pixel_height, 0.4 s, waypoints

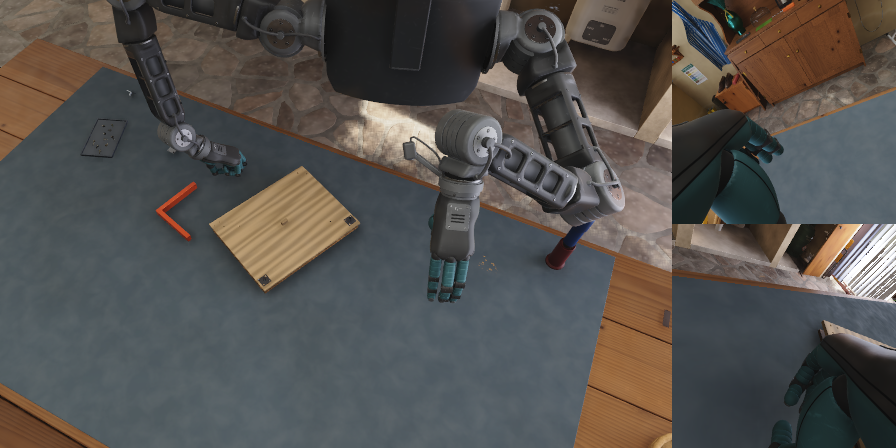R -301 1142 907, -4 100 -1, 97 5 23, 8, tips 17 31 106, 18 64 108, 7 43 74, -10 40 66. L 165 756 411, 0 100 0, 11 0 99, 96, tips 15 12 123, 21 -106 124, 4 -106 125, -13 -107 122. Base. Camera 1172, 0 84 54, 100 0 0

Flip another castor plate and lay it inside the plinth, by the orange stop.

R198158023500446501499t500500500i500500500m500500500r500500500 B500500500
